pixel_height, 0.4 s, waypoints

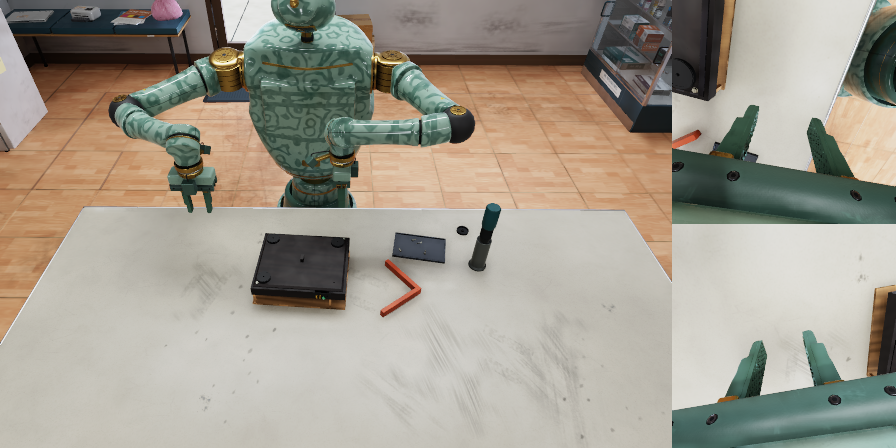R -367 840 978, 0 100 0, 100 0 -2, 40. L 15 865 1056, 0 100 0, 2 0 100, 54. Base. Camera 991, 0 68 74, 100 0 0

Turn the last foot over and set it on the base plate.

R199206152 L341195126501501500500 B500517500
